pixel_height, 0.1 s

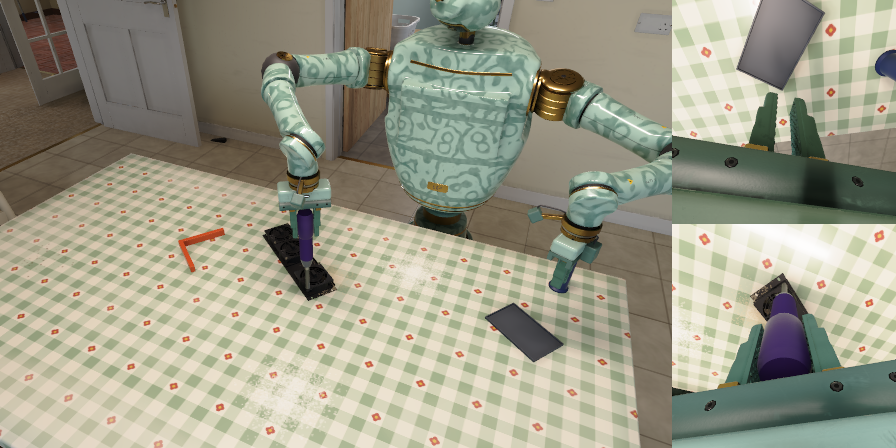R -64 618 838, 0 100 -1, -99 0 -15, 37. L 474 650 716, 0 100 0, 73 0 68, 15. Base. Camera 821, 0 58 81, 100 -1 0

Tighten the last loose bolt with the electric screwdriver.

R305230204500500500490 L559278171 B500500500
